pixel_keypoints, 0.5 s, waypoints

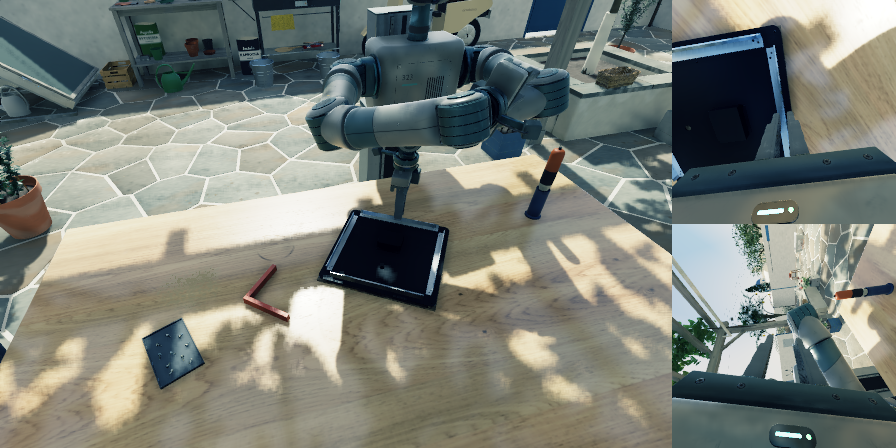R 367 -272 707, 67 -44 60, -22 66 72, 39. L 194 -34 1110, 2 76 65, 34 -62 71, 13. Base. Camera 743, -3 -76 -64

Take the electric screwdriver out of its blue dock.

R661313500694270500677312500 L567420483564466484561476484
